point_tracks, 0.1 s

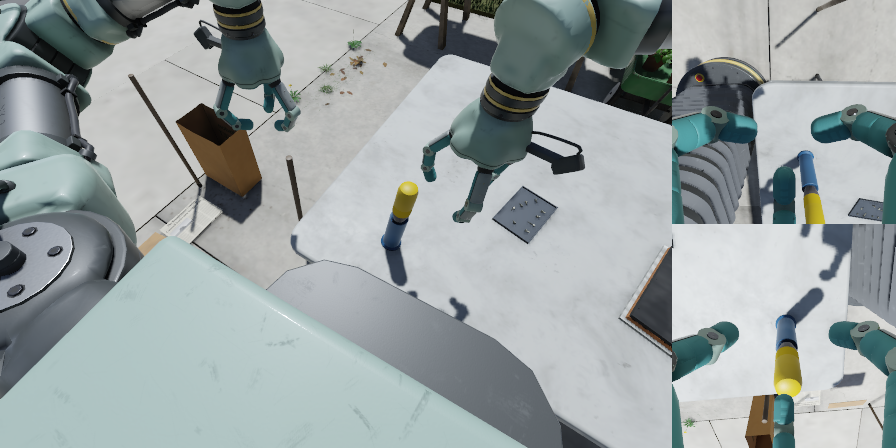R 190 -53 452, 0 53 85, -94 29 -18, 77, tips 0 -47 146, 40 23 147, -40 23 147. L -121 -176 509, 0 52 85, 5 -85 52, 44, tips 0 30 133, 26 -15 133, -26 -15 133. Base. Head 30 59. Camera 1374, 0 -52 -86
0: (493.3, 125.3, 0.350)
1: (484.6, 179.9, 0.460)
2: (430.3, 197.1, 0.443)
3: (0.000, -0.047, 0.146)
4: (0.040, 0.023, 0.147)
5: (-0.040, 0.023, 0.147)
10: (248.0, 50.7, 0.407)
11: (268.4, 109.6, 0.526)
12: (261.9, 134.2, 0.492)
13: (0.000, 0.030, 0.133)
14: (0.026, -0.015, 0.133)
15: (-0.026, -0.015, 0.133)
base: (0.000, 0.000, 0.000)
head: (0.523, 1.021)

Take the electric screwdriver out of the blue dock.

0: (447.8, 107.2, 0.369)
1: (448.6, 160.7, 0.483)
2: (397.5, 182.2, 0.460)
3: (0.000, -0.048, 0.147)
4: (0.041, 0.024, 0.147)
5: (-0.041, 0.024, 0.147)
10: (248.0, 50.6, 0.407)
11: (268.5, 109.6, 0.526)
12: (262.0, 134.1, 0.492)
13: (0.000, 0.030, 0.134)
head: (0.521, 1.021)
